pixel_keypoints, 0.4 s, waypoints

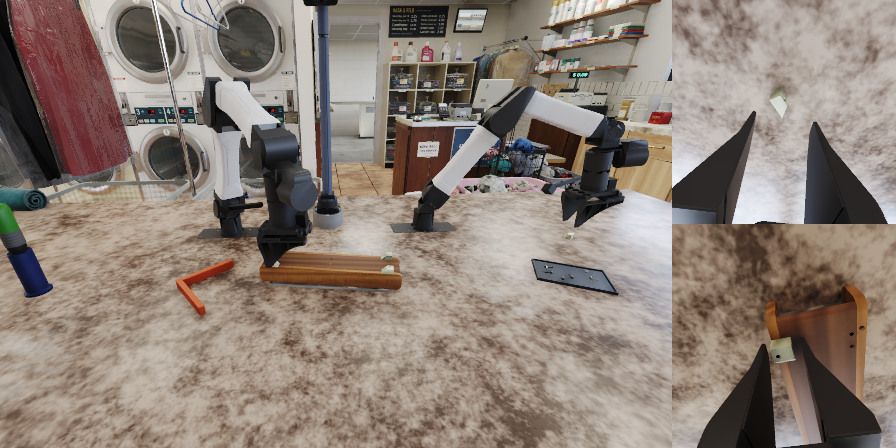R -146 79 671, 6 91 41, 12 -42 90, 28. L 674 -10 864, 16 90 40, 1 -40 91, 45. Camera 1167, -1 -91 -41

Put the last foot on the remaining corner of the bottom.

R418462478423550470433532481 L747439491723492499750506496
